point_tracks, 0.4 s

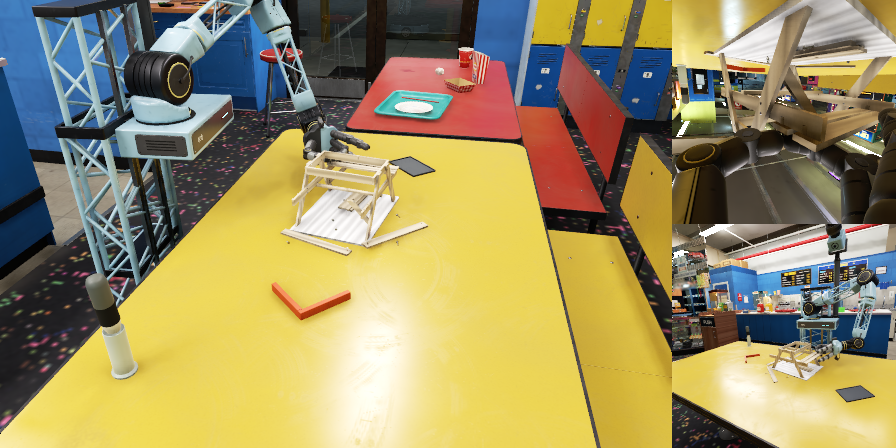R -16 -198 1588, 26 59 -76, 97 -13 23, 0, tips 0 -13 157, 30 111 167, 0 9 160, -30 111 168. Base. Camera 729, -1 -87 -49
0: (320.5, 140.0, 1.680)
1: (326.6, 158.8, 1.586)
2: (332.9, 158.1, 1.590)
3: (0.000, -0.013, 0.157)
4: (0.030, 0.111, 0.167)
5: (0.000, 0.009, 0.160)
6: (-0.030, 0.111, 0.168)
base: (0.000, 0.000, 0.000)

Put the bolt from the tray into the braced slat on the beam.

0: (320.5, 139.9, 1.679)
1: (326.2, 158.8, 1.585)
2: (333.3, 158.0, 1.590)
3: (0.000, -0.015, 0.157)
4: (0.030, 0.113, 0.166)
5: (0.000, 0.012, 0.160)
6: (-0.030, 0.113, 0.166)
